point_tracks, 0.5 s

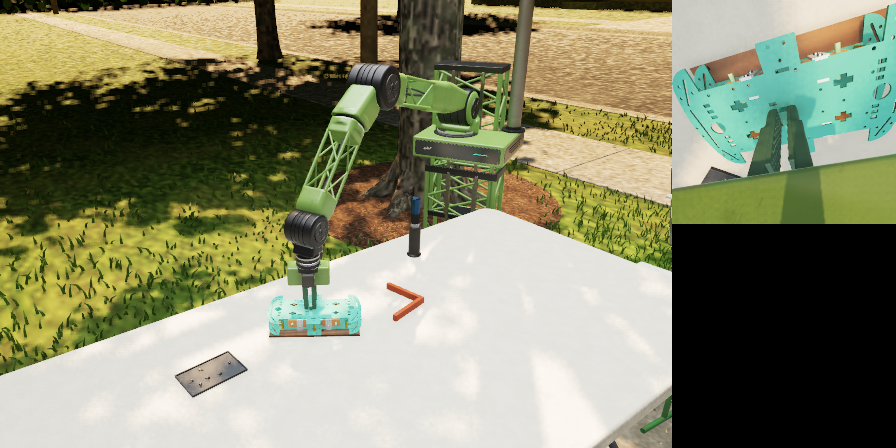R -69 233 1524, 3 91 40, 100 -2 -1, 10. Base. Camera 1641, -2 -91 -41
0: (307.6, 269.4, 1.475)
1: (304.2, 308.1, 1.524)
2: (315.1, 307.9, 1.523)
base: (0.000, 0.000, 0.000)

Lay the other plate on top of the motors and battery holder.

0: (309.0, 269.3, 1.475)
1: (305.5, 308.0, 1.524)
2: (316.4, 307.7, 1.524)
